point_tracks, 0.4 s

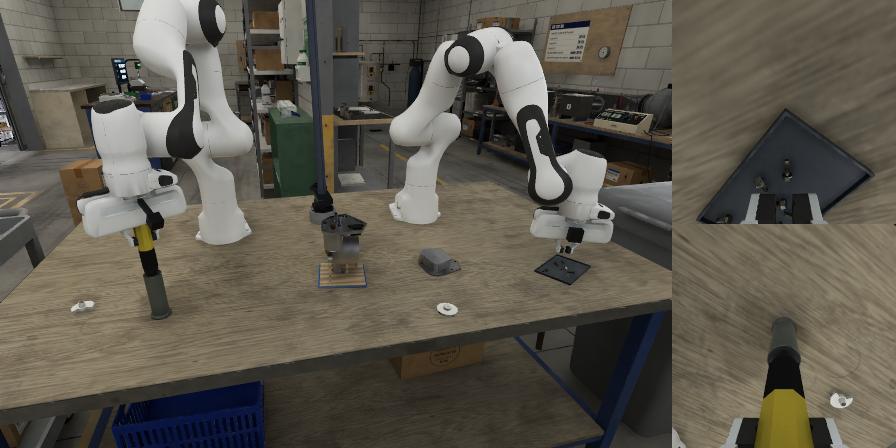R -424 30 838, 1 92 40, -69 29 -66, 30. L 668 72 1109, -1 92 40, 97 9 -20, 10. Camera 1325, -1 -92 -40
0: (130.5, 184.4, 0.790)
1: (154.2, 233.0, 0.854)
2: (130.8, 240.2, 0.821)
10: (574.3, 209.5, 1.062)
11: (569.5, 248.3, 1.106)
12: (558.1, 247.2, 1.113)

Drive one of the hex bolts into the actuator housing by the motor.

0: (130.7, 184.9, 0.790)
1: (147.4, 235.5, 0.845)
2: (138.1, 238.4, 0.831)
10: (572.5, 213.4, 1.071)
11: (568.4, 251.7, 1.115)
12: (557.2, 250.7, 1.122)
